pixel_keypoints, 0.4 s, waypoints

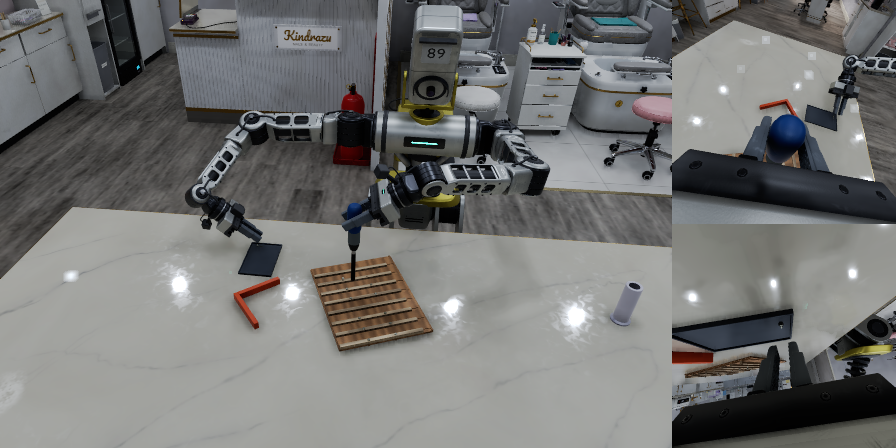R -235 34 1529, 75 55 36, 1 -56 83, 14. L 27 -9 1184, -85 43 30, 1 -57 82, 34. Base. Camera 940, 0 -82 -57

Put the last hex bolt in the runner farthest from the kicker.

R387488508419526508421516508 L556458500511488488511495512 B500500500
